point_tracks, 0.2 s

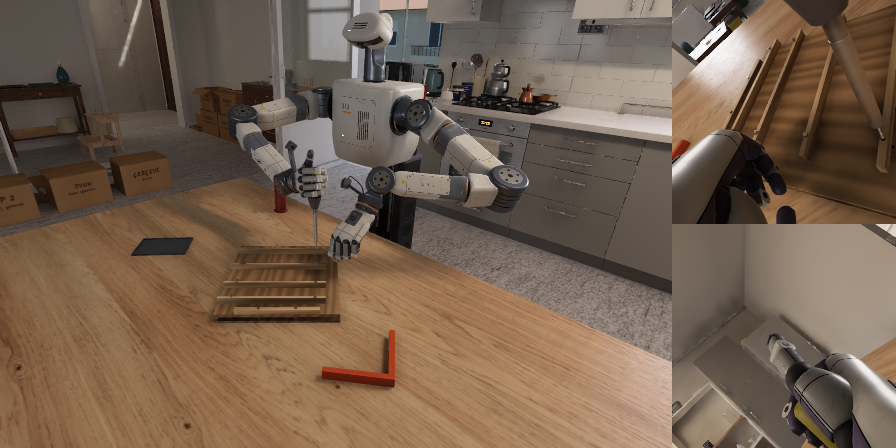R -4 -125 974, 91 0 -41, -40 13 -91, 0, tips 66 94 80, 22 40 81, 5 39 79, -11 38 77, -29 45 75. L 24 94 1017, -1 90 43, 71 -29 64, 3, tips 17 -34 106, 18 -60 108, 6 -43 75, -10 -40 66, -21 -39 59. Base. Camera 564, 1 -90 -43
0: (291.7, 175.2, 1.023)
1: (335.0, 172.7, 0.983)
2: (331.8, 172.8, 0.965)
3: (0.066, 0.094, 0.080)
4: (0.022, 0.040, 0.081)
5: (0.005, 0.039, 0.079)
6: (-0.011, 0.038, 0.077)
7: (-0.029, 0.045, 0.075)
10: (345.1, 217.2, 0.966)
11: (347.1, 257.6, 1.024)
12: (341.0, 260.7, 1.010)
13: (0.017, -0.034, 0.106)
14: (0.018, -0.060, 0.108)
15: (0.006, -0.043, 0.075)
16: (-0.010, -0.040, 0.066)
17: (-0.021, -0.039, 0.059)
base: (0.000, 0.000, 0.000)

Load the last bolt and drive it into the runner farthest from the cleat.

0: (291.6, 175.7, 1.023)
1: (334.9, 173.2, 0.984)
2: (331.6, 173.3, 0.965)
3: (0.065, 0.095, 0.081)
4: (0.021, 0.040, 0.077)
5: (0.005, 0.039, 0.073)
6: (-0.012, 0.039, 0.072)
7: (-0.029, 0.045, 0.074)
10: (345.1, 217.2, 0.966)
11: (347.1, 257.6, 1.024)
12: (340.9, 260.7, 1.010)
14: (0.018, -0.060, 0.107)
15: (0.006, -0.044, 0.074)
17: (-0.022, -0.039, 0.059)
